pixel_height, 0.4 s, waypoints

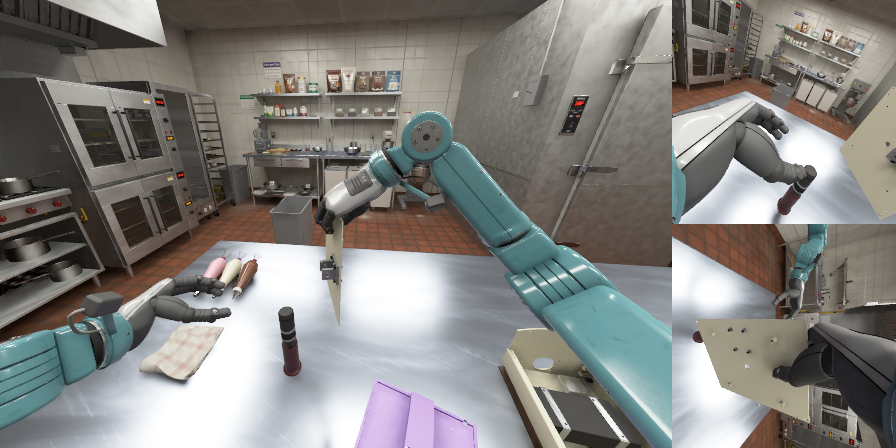R 0 189 408, -22 81 55, -91 3 -41, 0, tips 16 45 124, 20 58 124, 5 55 125. L -212 290 314, 74 46 49, 54 2 -84, 56, tips 15 -11 124, 21 -82 125, 4 -82 125. Base. Head -13 24. Camera 597, 0 41 91, 100 0 0

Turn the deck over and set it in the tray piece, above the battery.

R335225410500500500500t498514494i500491497m500493496 L299282341530497451501t500500500i500500500m500500500 E500501
